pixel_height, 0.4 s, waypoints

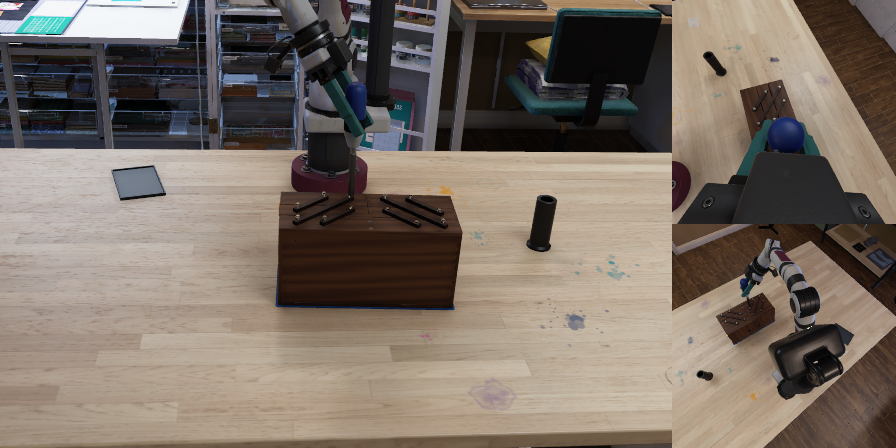R 62 492 1246, 54 82 -20, -35 0 -94, 35. Camera 808, 2 48 88, 100 -4 0

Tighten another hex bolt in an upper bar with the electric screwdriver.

R359130304500500500490
